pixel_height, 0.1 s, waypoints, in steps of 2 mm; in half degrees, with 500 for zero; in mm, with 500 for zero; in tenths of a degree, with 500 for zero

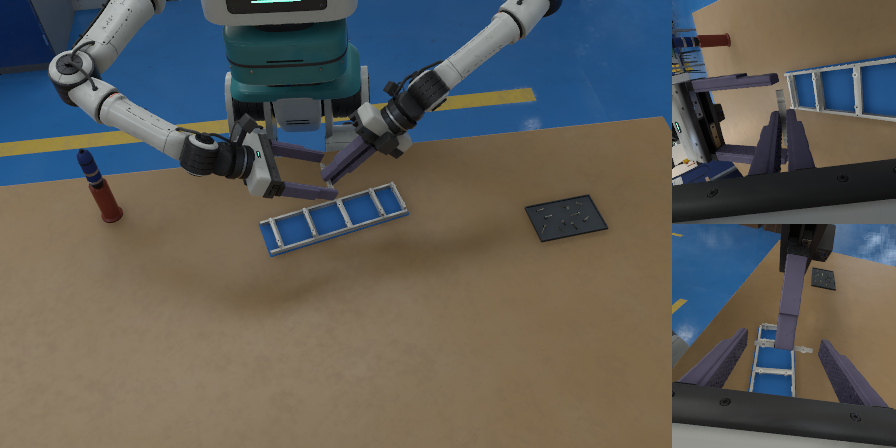R -75 1004 919, 83 50 23, 27 0 -96, 96. L -61 1010 923, -74 64 -20, 62 77 17, 8. Base. Camera 1920, -4 78 62, 100 5 0

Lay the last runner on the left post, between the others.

R322174458499501500477 L329175455500500500492 B500501500
